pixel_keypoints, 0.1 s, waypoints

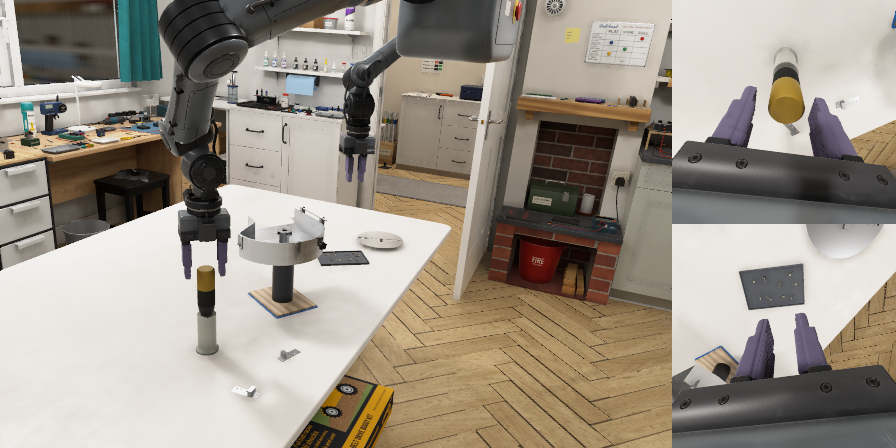R 55 -138 1616, -6 94 33, 96 -4 29, 25. L -263 92 1102, -7 94 33, 94 -6 35, 56. Base. Camera 652, 6 -94 -33

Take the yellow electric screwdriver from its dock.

R521368500510429499525429500 L369501508389581508350587508 B500500501
